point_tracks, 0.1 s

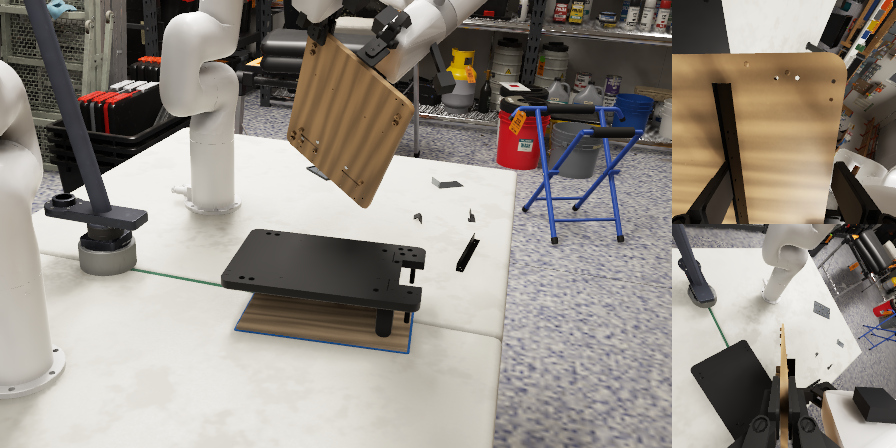R -20 -286 1012, -17 43 88, 66 -61 43, 7. L 41 -221 1046, -68 64 -36, 12 -38 -92, 89. Camera 610, 5 -91 -40
0: (335.6, -39.0, 0.905)
1: (314.7, 29.2, 1.006)
2: (327.3, 20.0, 1.017)
10: (414.0, 31.1, 1.089)
11: (368.8, 52.7, 0.996)
12: (357.3, 95.0, 1.096)

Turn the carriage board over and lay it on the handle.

0: (335.4, -39.4, 0.905)
1: (316.4, 27.4, 1.007)
2: (325.8, 20.5, 1.015)
10: (414.1, 31.0, 1.089)
11: (366.7, 61.0, 1.015)
12: (359.4, 87.7, 1.078)
